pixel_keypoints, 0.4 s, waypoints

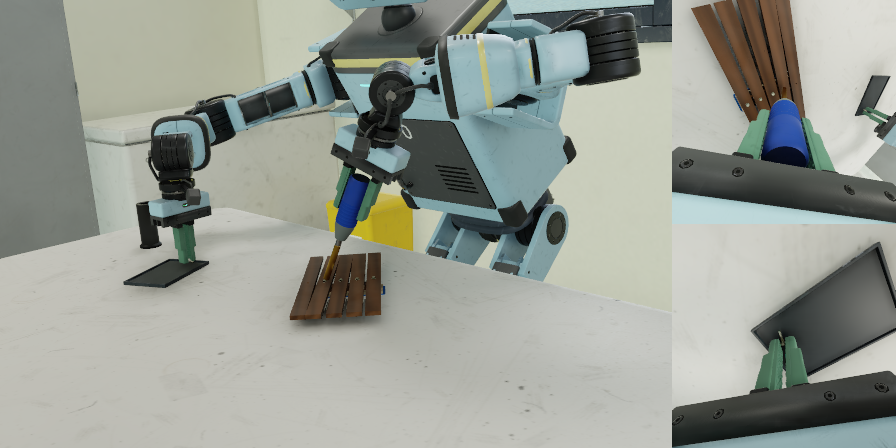R -295 63 1618, 9 97 25, -72 23 -66, 6. L 26 -28 1321, -29 85 45, -80 -47 37, 36. Base. Camera 453, -8 -97 -24

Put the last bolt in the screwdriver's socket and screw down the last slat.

R341463502354548501345552503 L538373500510468495520476505 B500500500
